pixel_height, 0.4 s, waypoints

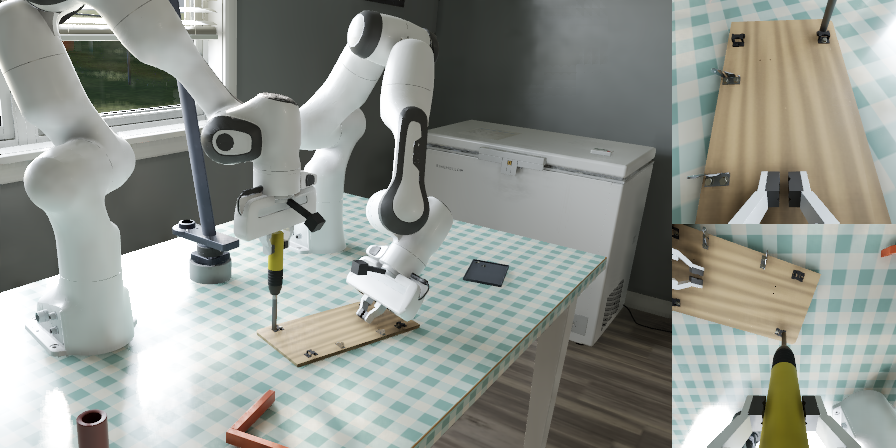R -92 443 1196, 2 100 -1, -59 0 -81, 29. L 95 611 1257, -55 74 -38, -56 0 83, 7. Camera 635, 2 31 95, 100 -5 0

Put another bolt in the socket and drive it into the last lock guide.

R275236208500500500471 L365316017500500500510
